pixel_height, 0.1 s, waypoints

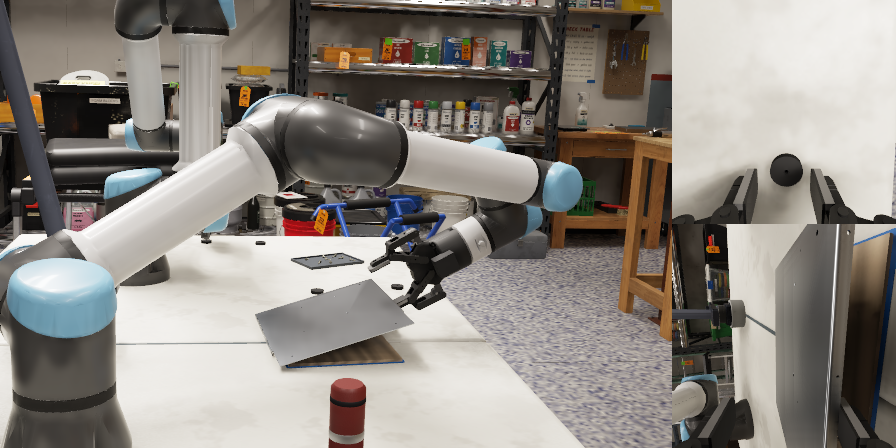R 103 388 1431, -87 46 -20, 44 89 10, 71. L -314 445 2131, 0 100 0, -5 0 100, 40. Camera 485, 1 19 98, 100 -4 0

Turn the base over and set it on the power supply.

R387290086500500500499 L205226041
